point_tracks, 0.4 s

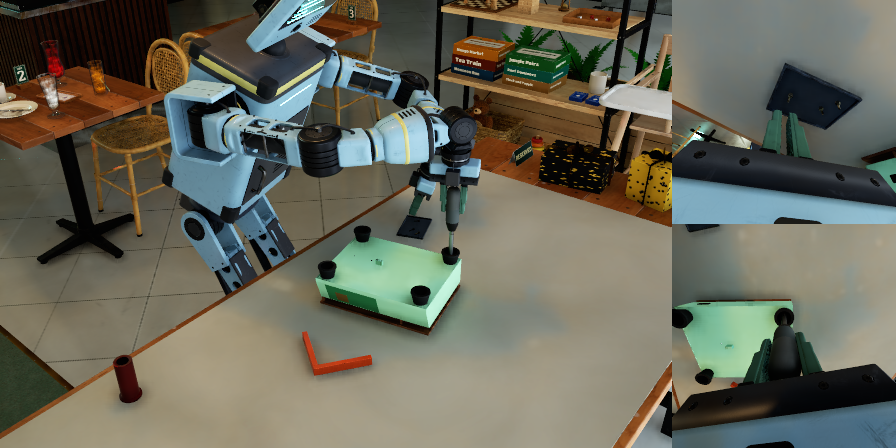R 279 -41 1669, 4 86 51, 96 11 -26, 32. L 229 -43 2069, -30 79 54, -18 51 -84, 9. Base. Camera 1060, -4 -86 -51
0: (454.4, 160.0, 1.608)
1: (441.1, 204.6, 1.676)
2: (463.1, 206.9, 1.663)
10: (427.8, 174.9, 2.005)
11: (412.2, 210.8, 2.057)
12: (413.0, 206.1, 2.081)
base: (0.000, 0.000, 0.000)

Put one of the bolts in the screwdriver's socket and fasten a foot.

0: (453.7, 162.0, 1.611)
1: (447.0, 207.1, 1.675)
2: (455.5, 208.0, 1.669)
10: (427.9, 175.0, 2.004)
11: (412.3, 211.0, 2.057)
12: (413.1, 206.1, 2.081)
